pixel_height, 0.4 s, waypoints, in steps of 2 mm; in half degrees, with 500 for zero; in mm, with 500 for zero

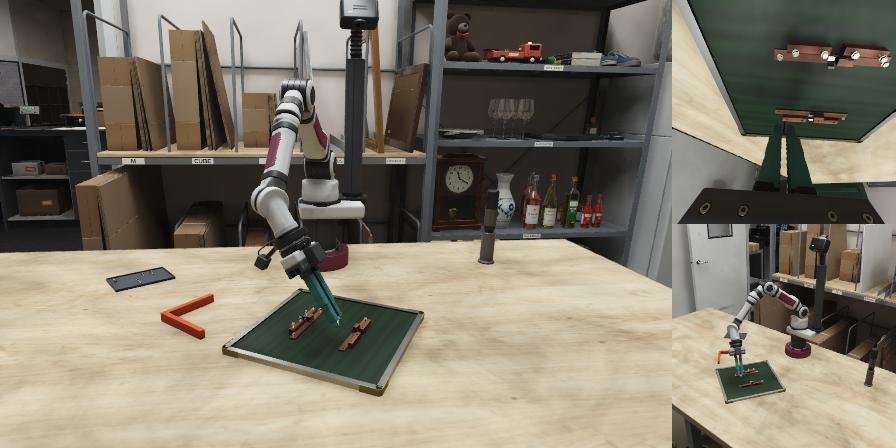R 1 381 779, 51 83 -23, 42 -1 91, 6. Camera 1212, 0 25 97, 100 -2 0

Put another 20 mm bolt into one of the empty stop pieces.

R345321409494497491494
